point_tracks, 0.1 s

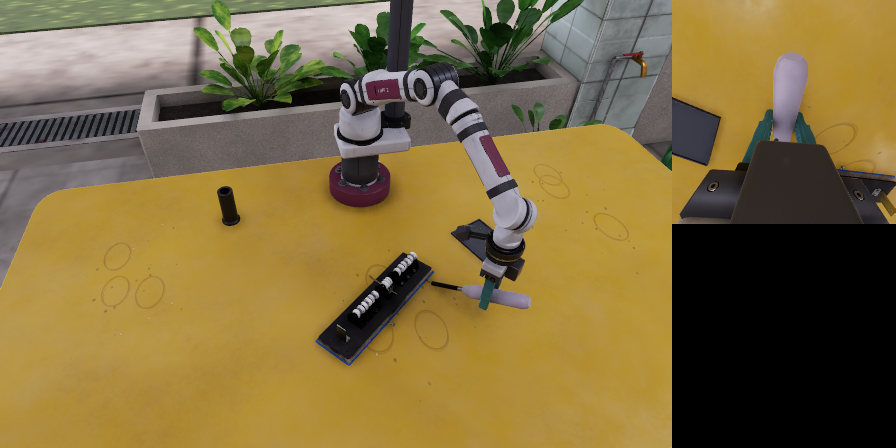R 318 153 1013, 4 71 71, -62 57 -54, 30. Camera 860, -2 -73 -68
0: (499.2, 258.9, 0.928)
1: (492.9, 288.9, 1.026)
2: (482.0, 304.4, 0.999)

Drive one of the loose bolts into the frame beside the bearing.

0: (498.9, 258.1, 0.928)
1: (489.6, 292.8, 1.018)
2: (485.3, 299.0, 1.007)
